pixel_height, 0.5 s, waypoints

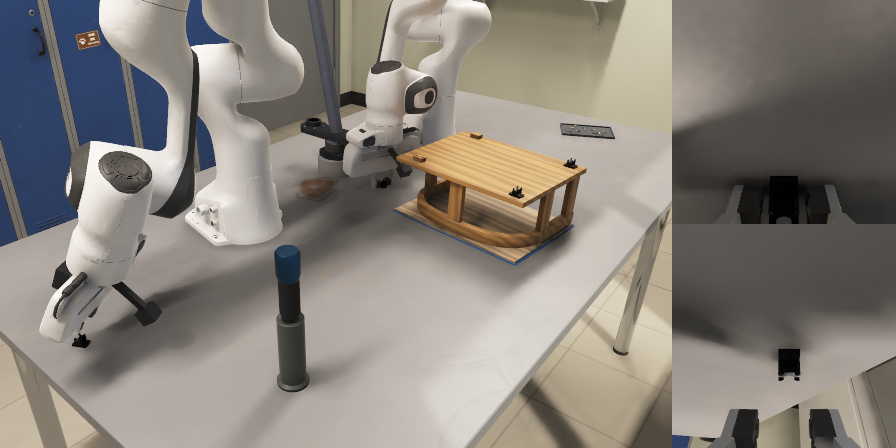R -392 566 749, -41 91 8, -19 0 -98, 28. L 112 607 1343, 0 100 0, -89 0 -46, 24. Camera 620, 0 47 88, 100 0 0

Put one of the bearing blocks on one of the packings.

R083315054 L381178019500500500477
